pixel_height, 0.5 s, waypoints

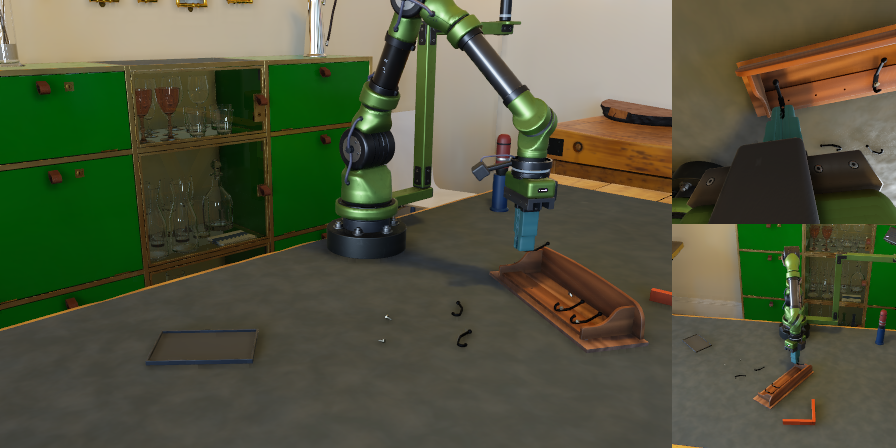R 335 362 1086, 0 100 0, 19 0 -98, 4. Camera 443, 0 29 96, 100 0 0

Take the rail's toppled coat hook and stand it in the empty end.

R514266039499493500496
